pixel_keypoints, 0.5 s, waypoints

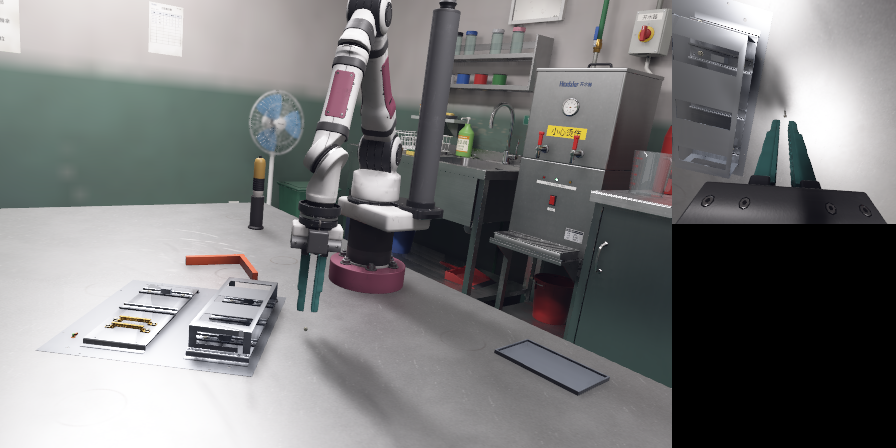R -47 134 866, -13 97 21, 99 10 13, 11. Camera 376, 10 -97 -22

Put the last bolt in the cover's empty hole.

R477523501460626500481625506
